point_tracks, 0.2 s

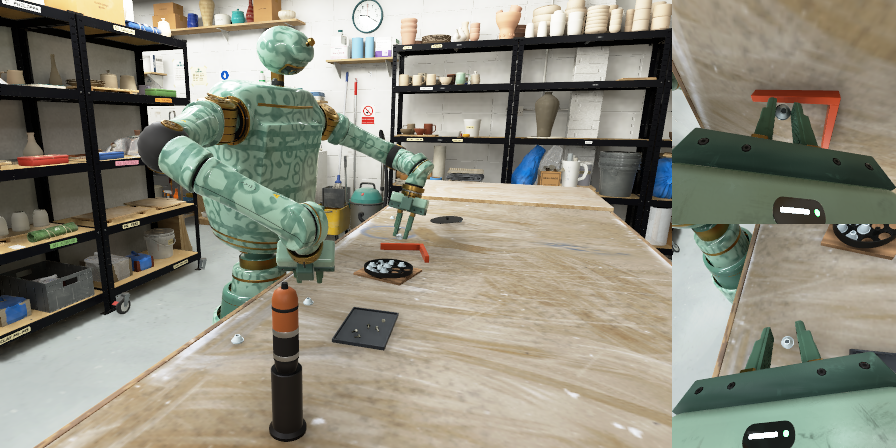R -57 114 939, 1 53 85, 100 1 -2, 32. L 200 31 1351, -25 96 11, 90 27 -33, 22. Base. Camera 385, 0 -97 -23
0: (304.5, 249.0, 0.838)
1: (296.4, 275.8, 0.940)
2: (320.5, 276.0, 0.939)
10: (410.1, 195.3, 1.338)
11: (406.3, 234.8, 1.344)
12: (393.4, 231.1, 1.358)
base: (0.000, 0.000, 0.000)

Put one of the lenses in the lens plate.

10: (406.6, 195.3, 1.311)
11: (404.6, 235.8, 1.309)
12: (394.3, 233.4, 1.332)
